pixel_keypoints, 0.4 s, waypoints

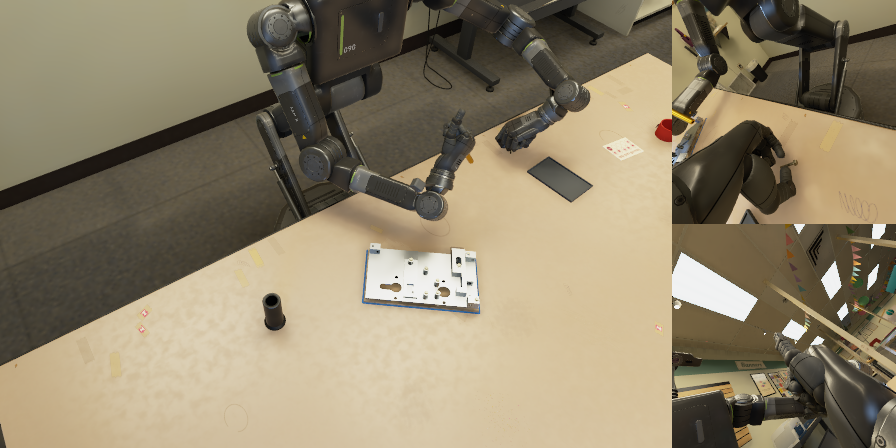R 261 -260 1255, -21 -93 29, 80 -34 -49, 0, tips 67 94 79, 22 33 69, 5 28 64, -11 25 60, -27 39 73. L 508 -218 1546, 0 64 77, 100 -2 2, 5, tips 17 -33 106, 18 -62 108, 6 -43 74, -10 -40 66, -21 -39 60. Base. Camera 1057, 0 -64 -77

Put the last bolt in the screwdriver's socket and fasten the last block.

R623401499605336500613331500t498501501i500501495m500503494r500503494l500500498 L683342505676391504668391505t500500500i501501500m500500500r500499499l500500499 B500500500
